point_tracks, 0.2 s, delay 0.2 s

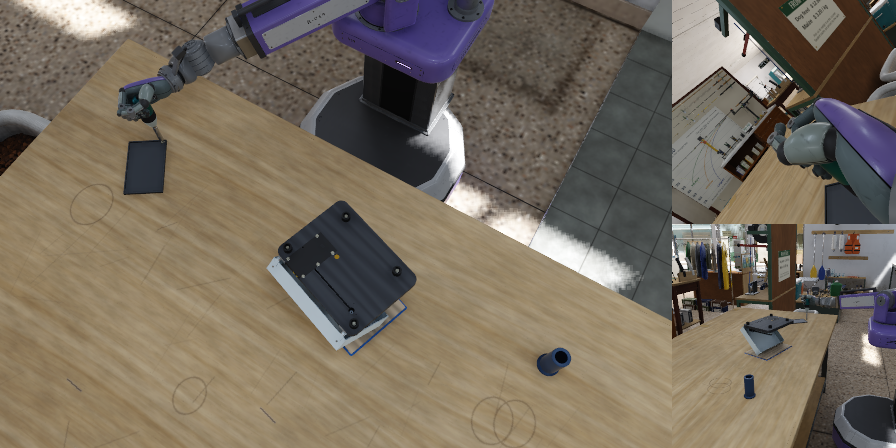R -454 -220 1310, -9 93 -36, -100 -10 -1, 0, tips 35 64 102, 18 32 74, 6 29 74, -8 26 68, -19 27 69. Base. Camera 1300, -2 -39 -92
0: (139.9, 77.1, 1.353)
1: (133.0, 123.3, 1.310)
2: (123.9, 122.4, 1.310)
3: (0.035, 0.064, 0.102)
4: (0.018, 0.032, 0.074)
5: (0.006, 0.029, 0.074)
6: (-0.008, 0.026, 0.068)
7: (-0.019, 0.027, 0.069)
base: (0.000, 0.000, 0.000)

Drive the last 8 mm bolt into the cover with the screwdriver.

0: (141.0, 79.0, 1.359)
1: (134.1, 125.1, 1.316)
2: (125.1, 124.2, 1.316)
3: (0.034, 0.066, 0.102)
4: (0.019, 0.031, 0.073)
6: (-0.009, 0.027, 0.064)
7: (-0.018, 0.027, 0.052)
